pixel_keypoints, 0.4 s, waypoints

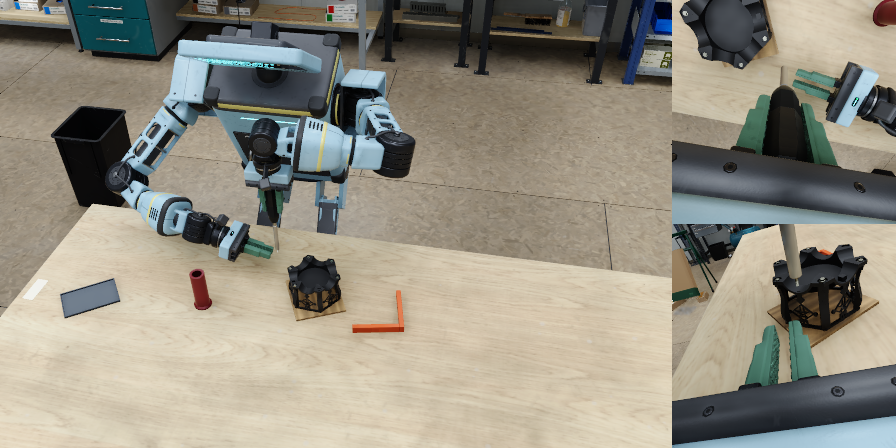R -187 77 1890, 95 31 -7, -26 62 -74, 12. L -161 -44 1752, 4 77 64, -97 -12 20, 28. Base. Camera 2098, -3 -77 -64

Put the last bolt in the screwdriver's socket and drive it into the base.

R398520495439536483433546483 L462446462461503462469505465 B500500500
